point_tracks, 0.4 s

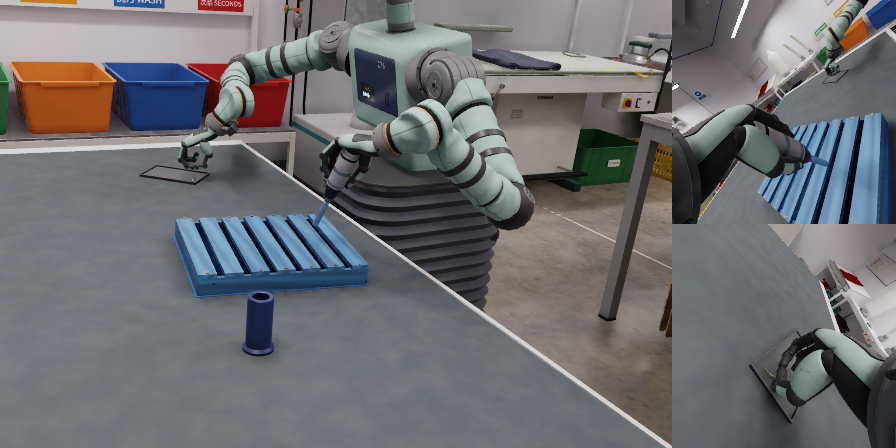R -351 -133 1832, -8 94 34, -100 -7 -5, 0, tips 15 32 88, 17 44 89, 5 37 61. L 5 -87 1346, -39 75 53, 82 54 -17, 26, tips 12 -18 104, 20 -55 105, 4 -57 106. Base. Camera 567, 9 -93 -35
0: (194.1, 121.9, 1.790)
1: (197.4, 169.7, 1.832)
2: (189.3, 169.2, 1.831)
3: (0.015, 0.032, 0.088)
4: (0.017, 0.044, 0.089)
5: (0.005, 0.037, 0.061)
10: (364.7, 121.1, 1.282)
11: (348.0, 182.2, 1.342)
12: (327.3, 168.7, 1.349)
13: (0.012, -0.018, 0.104)
14: (0.020, -0.055, 0.105)
15: (0.004, -0.057, 0.106)
base: (0.000, 0.000, 0.000)

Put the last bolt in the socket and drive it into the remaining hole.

0: (193.5, 131.6, 1.795)
1: (196.3, 179.1, 1.837)
2: (188.2, 178.5, 1.836)
3: (0.015, 0.031, 0.090)
4: (0.015, 0.049, 0.092)
5: (0.005, 0.037, 0.063)
10: (364.8, 120.6, 1.281)
11: (344.6, 179.5, 1.343)
12: (330.9, 170.6, 1.348)
13: (0.014, -0.041, 0.097)
14: (0.018, -0.043, 0.102)
15: (0.004, -0.045, 0.101)
